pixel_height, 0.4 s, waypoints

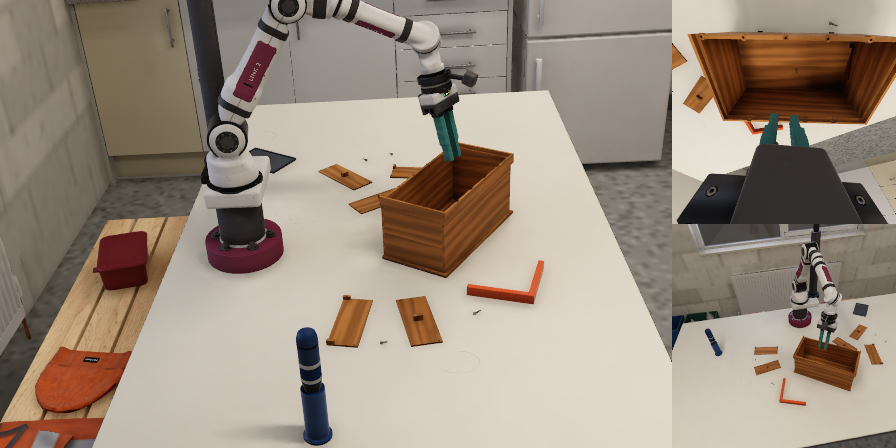R 185 759 1611, 19 97 -16, 64 0 77, 16. Camera 975, -4 49 87, 100 8 0

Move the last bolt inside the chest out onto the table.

R456170163499476499500
